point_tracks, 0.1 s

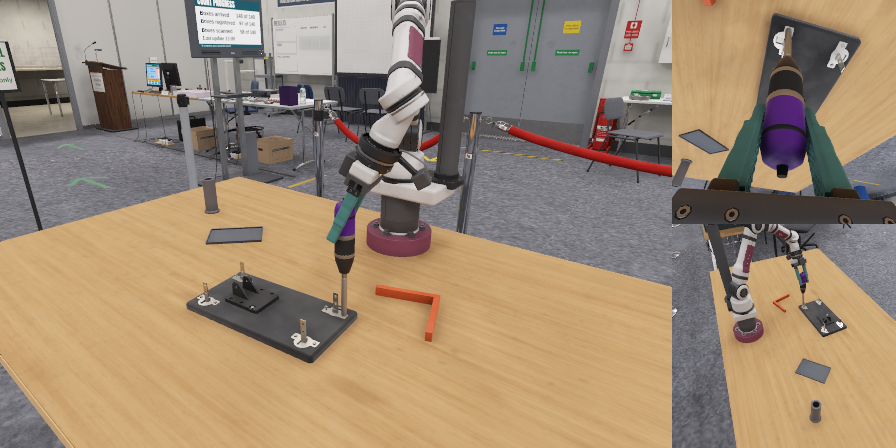R 5 11 727, -38 78 49, -39 35 -85, 36. Camera 1232, 0 -93 -38
0: (366.9, 170.8, 0.669)
1: (343.8, 223.5, 0.751)
2: (331.5, 235.0, 0.704)

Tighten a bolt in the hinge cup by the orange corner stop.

0: (366.7, 171.4, 0.669)
1: (342.8, 224.9, 0.747)
2: (332.7, 234.5, 0.708)
